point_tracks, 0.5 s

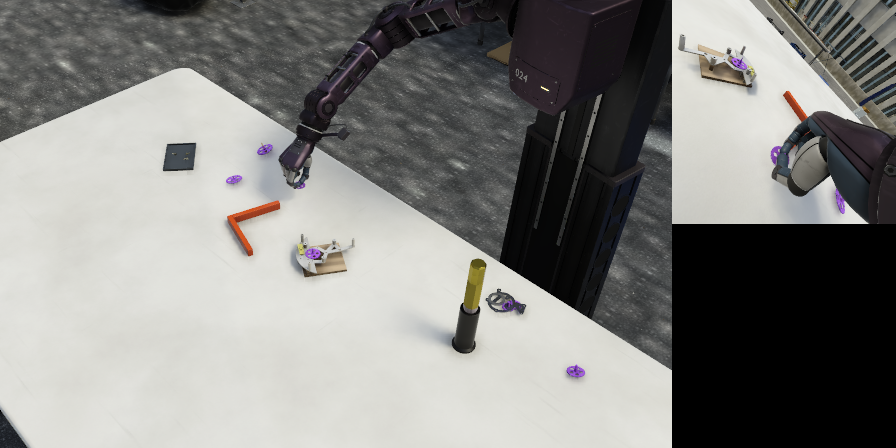R -90 -92 1781, -2 78 63, -62 48 -62, 0, tips 15 33 89, 16 45 91, 6 38 52, -8 36 47, -18 35 43. Base. Camera 1164, 1 -75 -66
0: (297.2, 142.7, 1.706)
1: (300.3, 182.9, 1.788)
2: (294.9, 186.6, 1.775)
3: (0.015, 0.033, 0.089)
4: (0.016, 0.045, 0.091)
5: (0.006, 0.038, 0.052)
6: (-0.008, 0.036, 0.047)
7: (-0.018, 0.035, 0.043)
base: (0.000, 0.000, 0.000)

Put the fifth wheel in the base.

0: (292.6, 161.6, 1.630)
1: (296.7, 202.4, 1.712)
2: (290.6, 206.2, 1.701)
3: (0.016, 0.036, 0.088)
4: (0.016, 0.041, 0.089)
5: (0.006, 0.037, 0.053)
6: (-0.009, 0.036, 0.047)
